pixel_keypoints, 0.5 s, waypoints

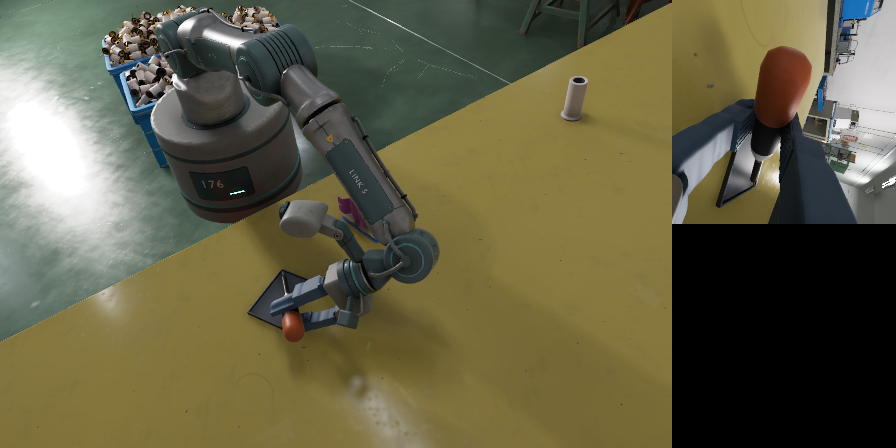R -94 144 894, -84 39 37, -52 -75 -41, 28. Base. Camera 781, -13 -70 -71

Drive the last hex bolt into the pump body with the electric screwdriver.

R505594485447638480441626492 B501499500
